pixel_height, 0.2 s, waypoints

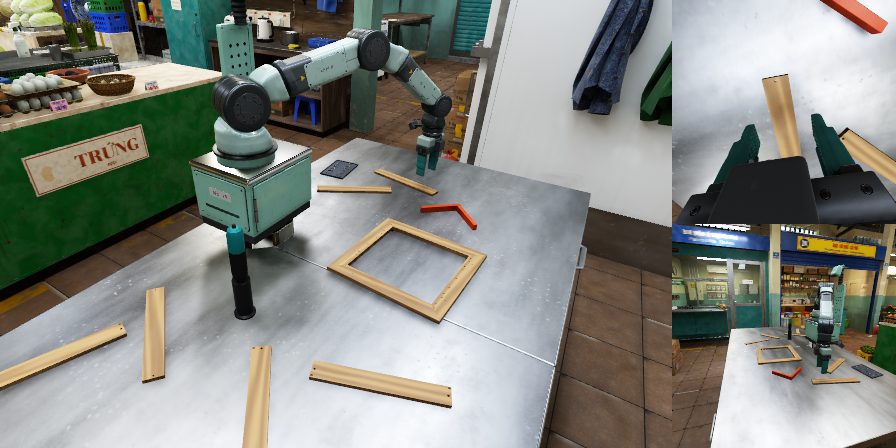R 327 565 1273, 0 100 0, -69 -1 -72, 62. Camera 649, 1 53 85, 100 -2 0

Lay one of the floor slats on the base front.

R425173065500500500500
